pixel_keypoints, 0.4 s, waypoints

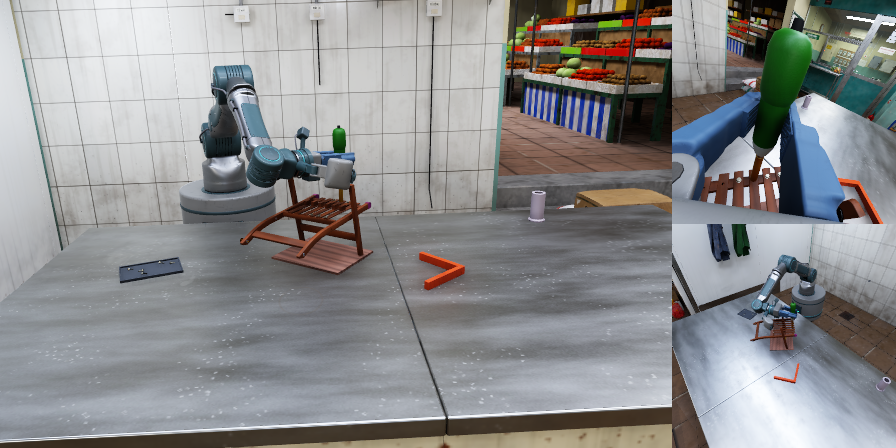R 32 -169 1395, 79 -14 60, 61 24 -75, 25. Base. Camera 534, -3 -95 -32

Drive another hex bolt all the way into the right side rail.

R474406501509401494514403508 B500500500
